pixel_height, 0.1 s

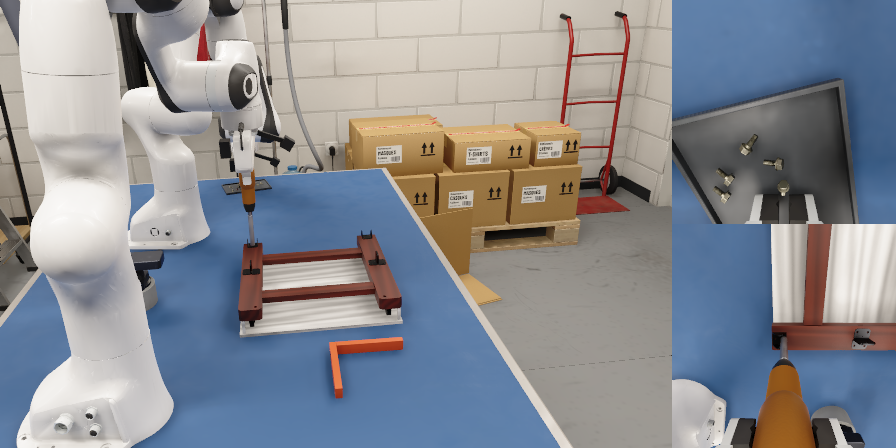R -207 388 1242, 0 100 0, 11 0 -99, 35. L -306 600 1838, 0 100 0, 9 0 -100, 6. Camera 618, -1 38 93, 100 3 0

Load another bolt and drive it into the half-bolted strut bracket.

R246176226500500500465 L247182016500500500502
